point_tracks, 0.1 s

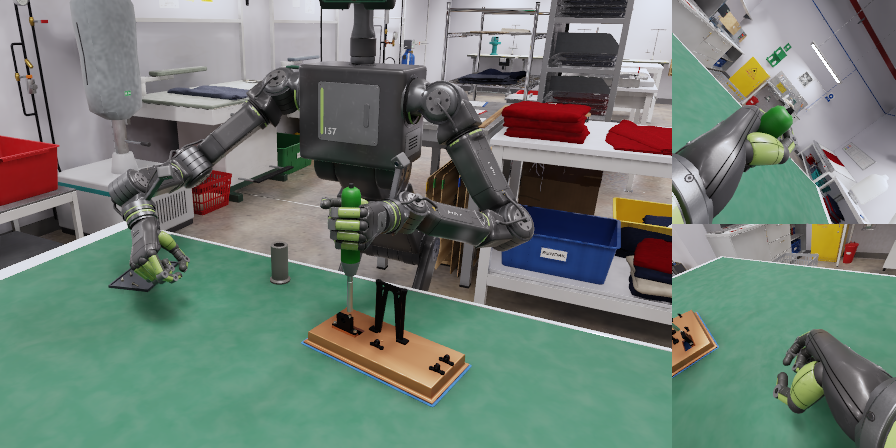R -298 103 1042, 66 71 25, -13 44 -89, 4, tips 17 33 106, 18 61 108, 6 44 74, -10 40 66, -21 39 60. L -37 -16 887, -98 -2 -18, -17 -23 96, 0, tips 35 -63 103, 20 -36 71, 6 -35 70, -9 -30 66, -21 -29 64. Base. Camera 562, 1 -93 -36
0: (136.9, 232.6, 1.013)
1: (185.4, 272.3, 1.053)
2: (180.7, 278.8, 1.032)
3: (0.017, 0.033, 0.106)
4: (0.018, 0.061, 0.108)
5: (0.006, 0.044, 0.074)
6: (-0.010, 0.040, 0.066)
7: (-0.021, 0.039, 0.060)
10: (382.6, 215.1, 0.909)
11: (312.3, 212.4, 0.897)
12: (313.9, 215.0, 0.878)
13: (0.035, -0.063, 0.103)
14: (0.020, -0.036, 0.071)
15: (0.006, -0.035, 0.070)
16: (-0.009, -0.030, 0.066)
17: (-0.021, -0.029, 0.064)
base: (0.000, 0.000, 0.000)

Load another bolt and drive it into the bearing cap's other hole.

0: (134.6, 225.9, 1.046)
1: (174.9, 269.7, 1.091)
2: (170.0, 275.7, 1.070)
3: (0.017, 0.032, 0.107)
4: (0.018, 0.061, 0.107)
6: (-0.010, 0.040, 0.065)
10: (382.9, 210.7, 0.905)
11: (312.4, 208.5, 0.893)
12: (314.0, 211.0, 0.874)
13: (0.034, -0.066, 0.101)
14: (0.022, -0.044, 0.057)
15: (0.006, -0.045, 0.054)
16: (-0.010, -0.044, 0.054)
17: (-0.022, -0.039, 0.047)
